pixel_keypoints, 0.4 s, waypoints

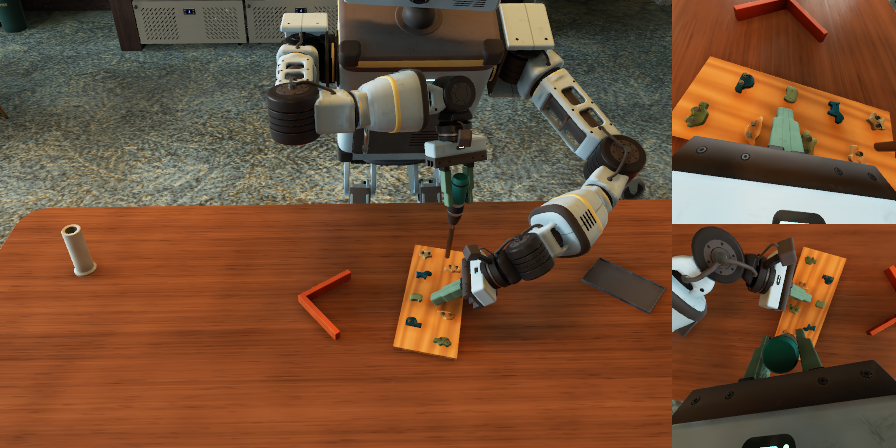R 248 -51 1166, 12 96 26, -96 18 -22, 33. L 212 154 1197, -75 44 49, 15 -61 78, 0. Base. Camera 893, 0 -78 -63

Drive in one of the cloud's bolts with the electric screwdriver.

R621381496629467493621470499 L650579508600609509600620509 B500500500
